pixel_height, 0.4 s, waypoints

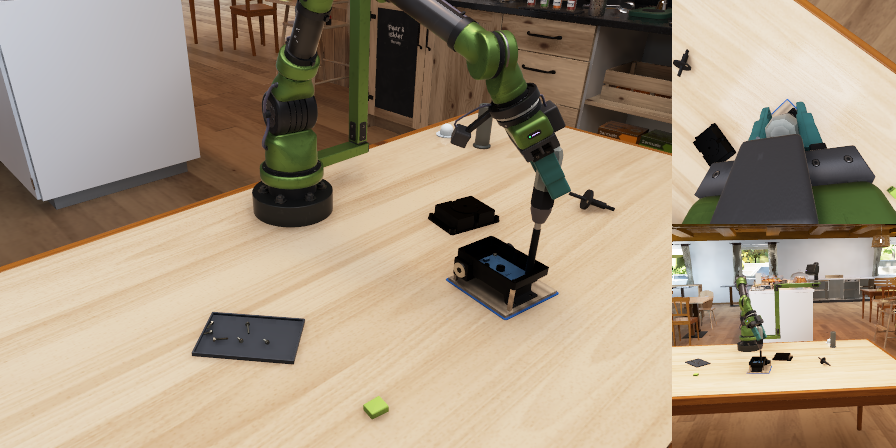R 324 349 773, 53 85 0, -1 0 -100, 35. Camera 553, 0 48 88, 100 0 0

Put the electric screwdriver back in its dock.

R554175213500500501490
